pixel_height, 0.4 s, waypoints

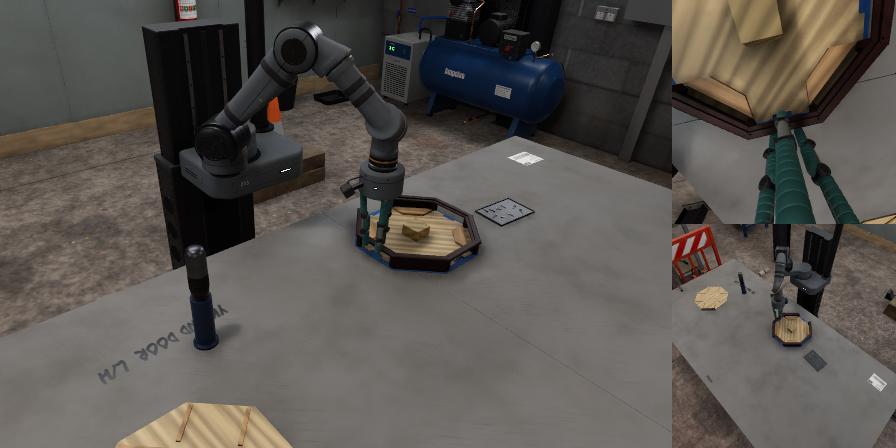R 120 669 1024, 0 100 0, 95 0 -32, 32. Base. Camera 715, 2 52 85, 100 -4 0

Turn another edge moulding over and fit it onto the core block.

R374241045500500500515
